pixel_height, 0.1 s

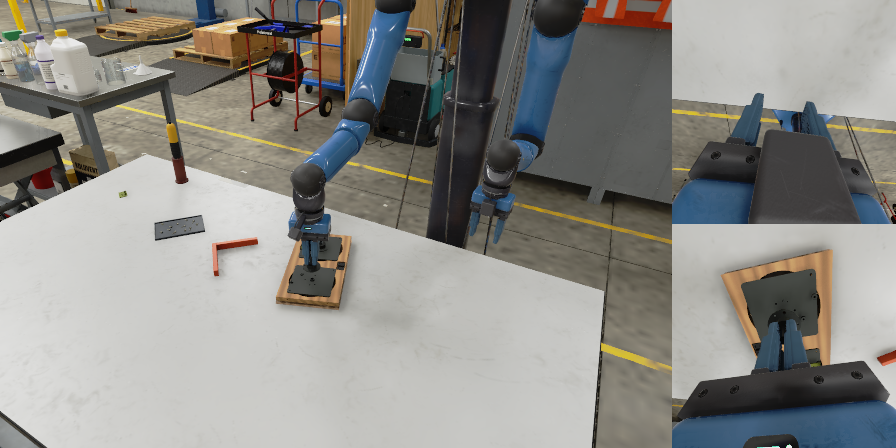R -58 693 890, 1 100 0, -99 0 14, 9. L 395 667 964, -1 100 -1, -84 0 54, 52. Base. Camera 791, 0 55 83, 100 -1 0

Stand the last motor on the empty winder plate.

R310264078500500500491 L484233124 B500500500
